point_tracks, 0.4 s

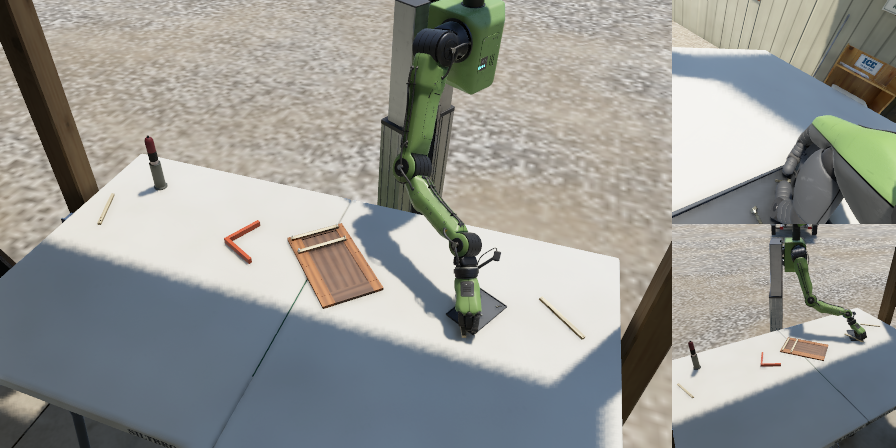R 370 274 1513, 16 82 55, -18 57 -80, 2, tips 17 34 106, 18 60 108, 6 43 75, -10 40 66. Base. Camera 1197, -1 -76 -65
0: (471.5, 291.6, 1.447)
1: (472.8, 322.4, 1.521)
2: (472.9, 328.3, 1.504)
3: (0.017, 0.034, 0.106)
4: (0.018, 0.060, 0.108)
5: (0.006, 0.043, 0.075)
6: (-0.010, 0.040, 0.066)
base: (0.000, 0.000, 0.000)

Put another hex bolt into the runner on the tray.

0: (471.3, 292.1, 1.448)
1: (472.6, 322.8, 1.523)
2: (472.7, 328.8, 1.505)
3: (0.017, 0.035, 0.106)
4: (0.018, 0.059, 0.108)
